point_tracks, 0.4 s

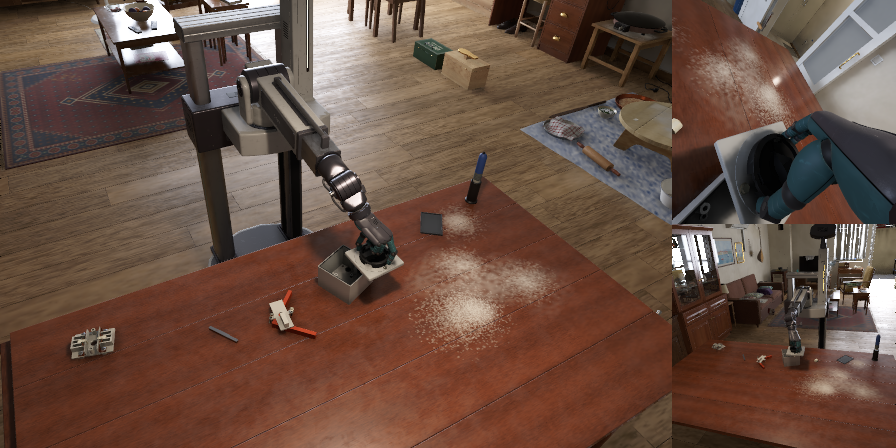R 116 85 1425, -8 79 60, 89 33 -31, 82, tips 15 -4 122, 24 93 122, 6 94 124, -8 29 64, -17 31 56. Base. Camera 1919, 3 -75 -66
0: (380.5, 219.4, 1.353)
1: (358.9, 246.4, 1.441)
2: (391.1, 258.6, 1.409)
3: (0.015, -0.004, 0.122)
4: (0.024, 0.093, 0.122)
5: (0.006, 0.094, 0.124)
6: (-0.008, 0.029, 0.064)
7: (-0.017, 0.031, 0.056)
base: (0.000, 0.000, 0.000)

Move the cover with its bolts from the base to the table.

0: (390.5, 223.0, 1.354)
1: (371.5, 248.6, 1.446)
2: (396.3, 262.8, 1.407)
3: (0.018, 0.031, 0.120)
4: (0.022, 0.070, 0.123)
5: (0.006, 0.083, 0.123)
6: (-0.008, 0.029, 0.063)
7: (-0.017, 0.031, 0.057)
